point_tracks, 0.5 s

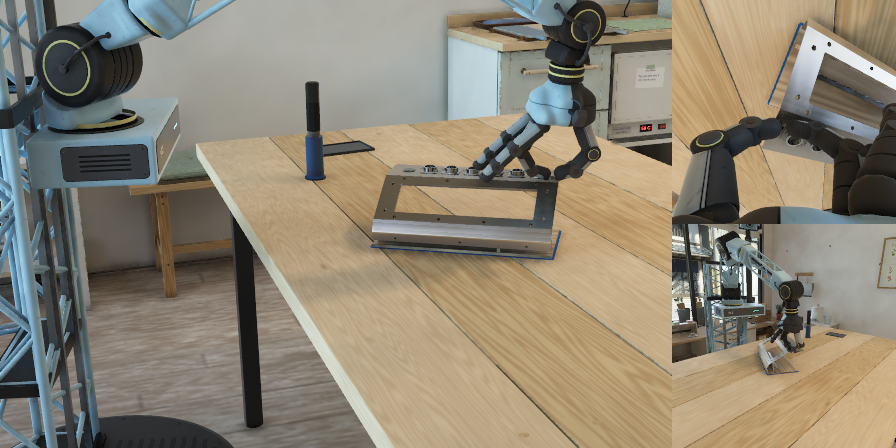R 381 -83 1748, -4 92 40, -100 -2 -7, 5, tips 0 -15 158, 30 124 157, 0 13 160, -30 124 157. Camera 579, -3 -95 -31
0: (559.9, 110.8, 1.701)
1: (557.9, 176.3, 1.749)
2: (543.9, 176.0, 1.747)
3: (0.000, -0.015, 0.158)
4: (0.030, 0.124, 0.157)
5: (0.000, 0.013, 0.160)
6: (-0.030, 0.124, 0.157)

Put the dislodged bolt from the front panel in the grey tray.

0: (559.9, 110.9, 1.701)
1: (556.5, 176.3, 1.749)
2: (545.4, 176.1, 1.748)
3: (0.000, -0.012, 0.157)
4: (0.030, 0.121, 0.160)
5: (0.000, 0.008, 0.159)
6: (-0.030, 0.121, 0.160)
